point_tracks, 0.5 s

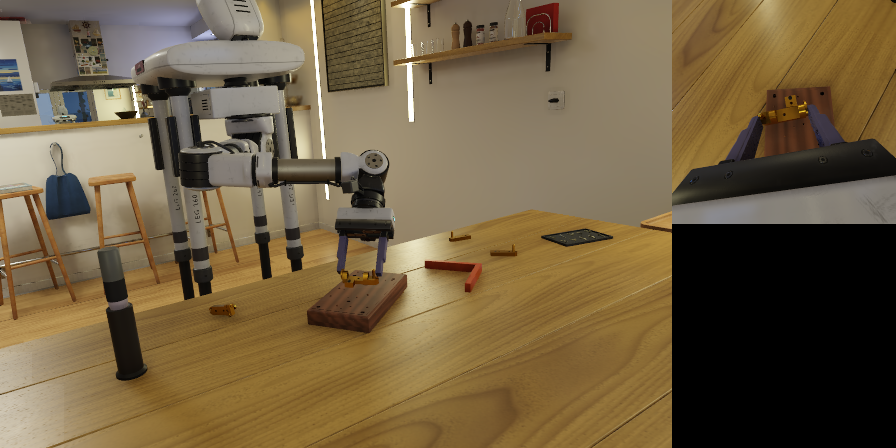R 46 84 923, -14 89 -43, -96 -2 27, 64. Base. Camera 399, -7 -97 -24
0: (365.8, 211.7, 0.975)
1: (380.5, 268.1, 0.912)
2: (337.8, 266.3, 0.934)
base: (0.000, 0.000, 0.000)

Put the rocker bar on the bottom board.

0: (364.6, 227.7, 0.959)
1: (368.7, 285.1, 0.891)
2: (332.6, 281.3, 0.922)
